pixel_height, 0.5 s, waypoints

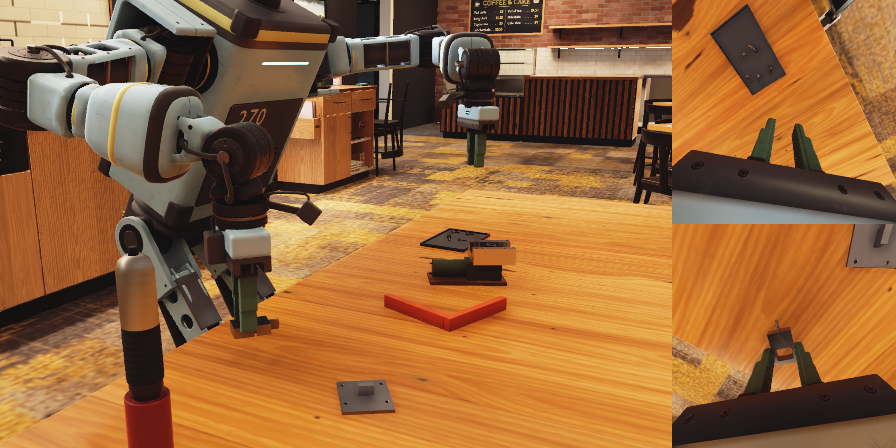R -117 313 787, 0 100 0, 33 0 -94, 29. L 308 216 1463, 0 100 -1, -23 1 97, 25. Base. Camera 369, 0 24 97, 100 1 0

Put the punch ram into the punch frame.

R360258096500516500471 L475160153500500500500 B500500500
